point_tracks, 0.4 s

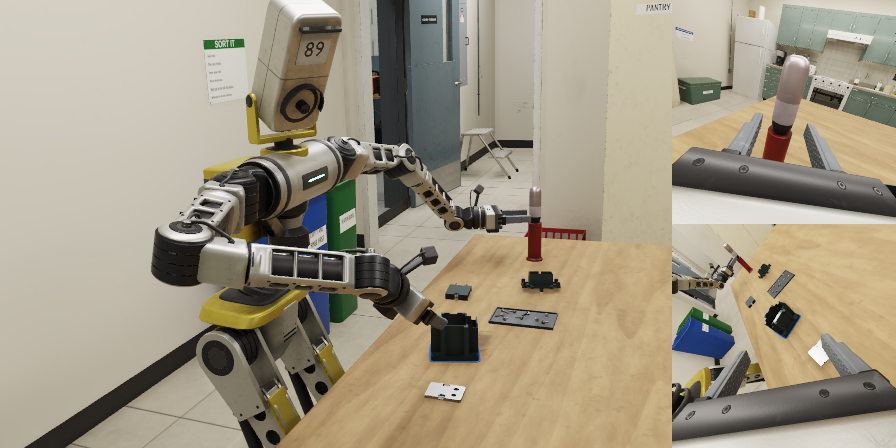R 150 145 1277, 46 31 83, 64 54 -55, 99. L 561 -24 2101, 100 -3 -9, -8 25 -96, 58. Base. Camera 667, -6 -97 -25
0: (391.8, 288.1, 1.177)
1: (395.7, 284.3, 1.309)
2: (441.9, 323.9, 1.244)
10: (482.9, 216.3, 2.112)
11: (526.3, 218.2, 2.063)
12: (521.6, 211.8, 2.138)
base: (0.000, 0.000, 0.000)

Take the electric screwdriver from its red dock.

0: (391.7, 288.0, 1.177)
1: (395.6, 284.2, 1.309)
2: (441.8, 323.7, 1.244)
10: (491.4, 215.9, 2.110)
11: (535.0, 217.8, 2.062)
12: (530.0, 211.4, 2.137)
